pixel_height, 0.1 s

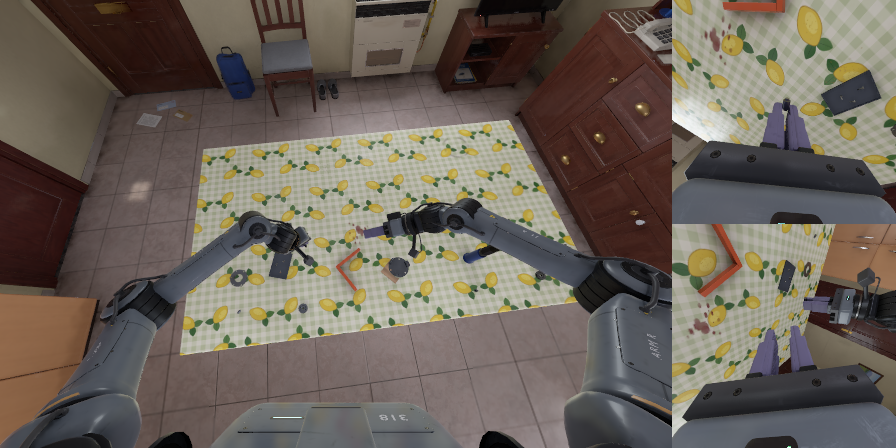R 113 709 243, -80 61 0, -56 -73 -39, 20. L -122 791 237, 15 96 24, -83 25 -50, 8. Base. Head 0 69. Camera 978, 0 93 36, 100 0 0

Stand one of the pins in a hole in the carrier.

R361234256506497517500 L306241192502483493492 B500500500 E499500
